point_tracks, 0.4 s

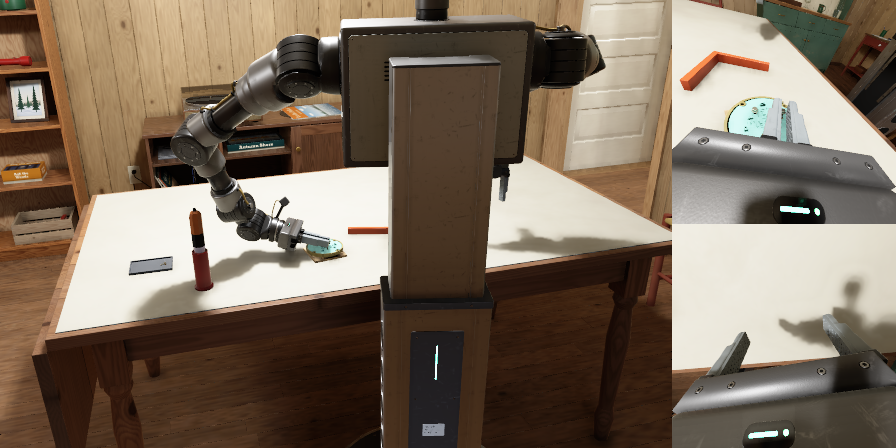R 423 -69 1735, 3 92 39, 93 -16 32, 103. L -31 49 1690, 97 23 -3, -12 39 -91, 8. Base. Camera 1509, -3 -92 -39
0: (487.2, 157.9, 1.688)
1: (465.5, 201.9, 1.715)
2: (502.5, 195.4, 1.755)
10: (281.5, 230.7, 1.694)
11: (323.0, 242.8, 1.677)
12: (324.4, 238.6, 1.703)
base: (0.000, 0.000, 0.000)

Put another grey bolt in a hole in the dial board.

0: (487.2, 157.9, 1.688)
1: (465.5, 201.9, 1.715)
2: (502.6, 195.4, 1.755)
10: (281.6, 231.4, 1.695)
11: (323.1, 243.3, 1.679)
12: (324.4, 239.5, 1.703)
